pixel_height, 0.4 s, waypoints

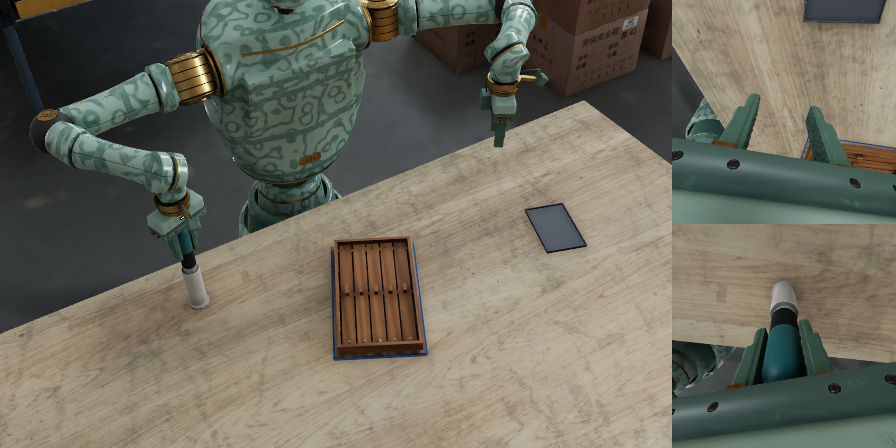R -379 1205 1194, 0 100 0, -66 0 -75, 31. L 301 1151 1467, -1 100 0, -3 0 -100, 50. Base. Camera 1374, -4 69 72, 100 5 0

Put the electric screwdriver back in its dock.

R184248169500500499529 L496133223 B500500500
